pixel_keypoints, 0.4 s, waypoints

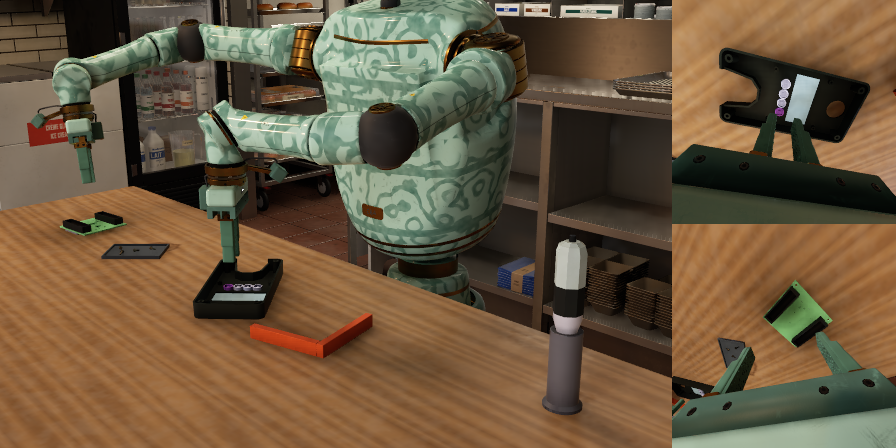R -527 -99 1759, 14 99 9, -22 -5 97, 86. L -176 47 1391, 2 96 28, -9 28 -96, 22. Base. Camera 1266, -2 -96 -28

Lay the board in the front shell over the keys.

R246364494267452507241442502 L427432457428546457433533459 B500500500
